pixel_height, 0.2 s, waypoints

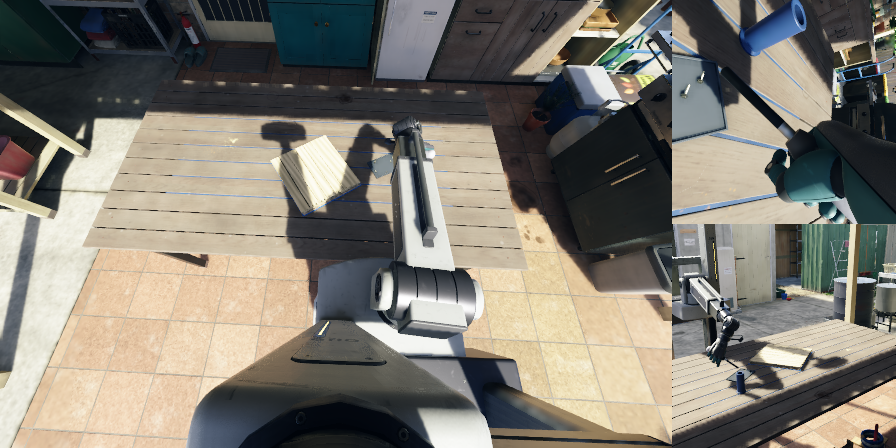R 353 798 573, 26 84 -48, 66 21 72, 0, tips 35 65 102, 18 32 74, 5 29 74, -8 26 68, -20 27 69. Base. Camera 884, 0 93 36, 100 0 0

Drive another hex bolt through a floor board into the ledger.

R416169077501514513500t498502499i501500500m500500500r500502487l501500479 B500500500
